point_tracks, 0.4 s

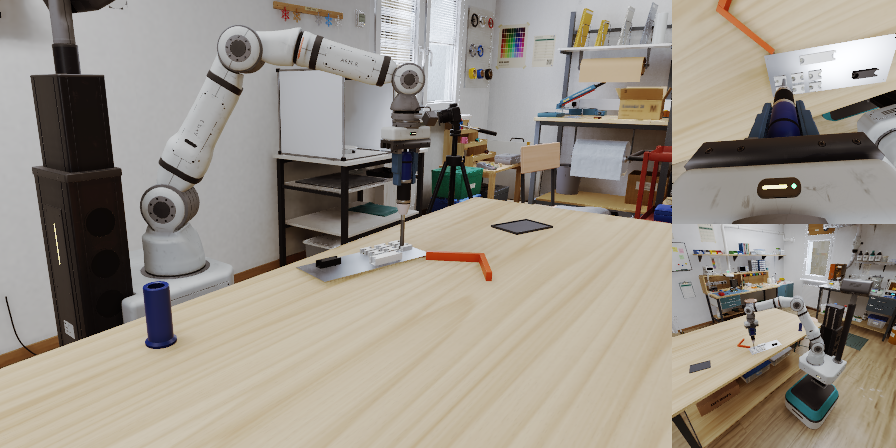R 159 -104 1209, 0 97 26, -84 14 -52, 33. Base. Camera 1147, 0 -97 -25
0: (405.3, 125.9, 1.178)
1: (412.0, 177.2, 1.223)
2: (394.5, 179.2, 1.195)
base: (0.000, 0.000, 0.000)

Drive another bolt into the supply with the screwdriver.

0: (405.1, 126.0, 1.178)
1: (407.1, 178.0, 1.212)
2: (399.4, 178.5, 1.205)
